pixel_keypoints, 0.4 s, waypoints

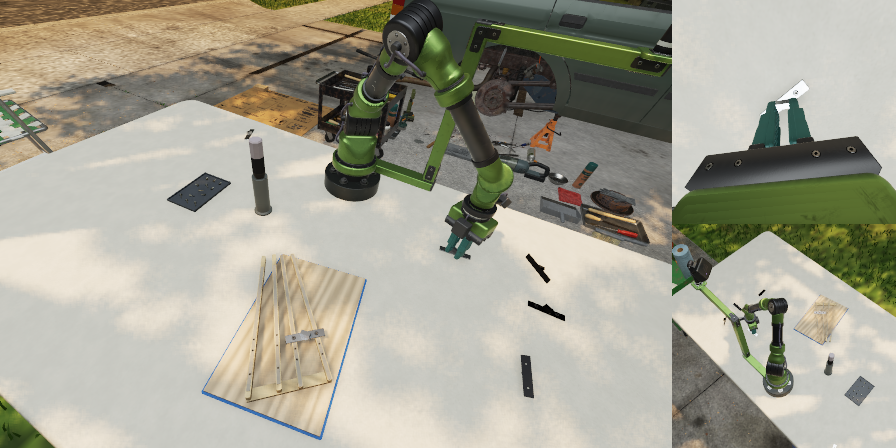R 298 65 751, -8 72 69, 61 58 -53, 17. Camera 562, 8 -72 -69

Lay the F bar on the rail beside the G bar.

R640473470617525467624532479
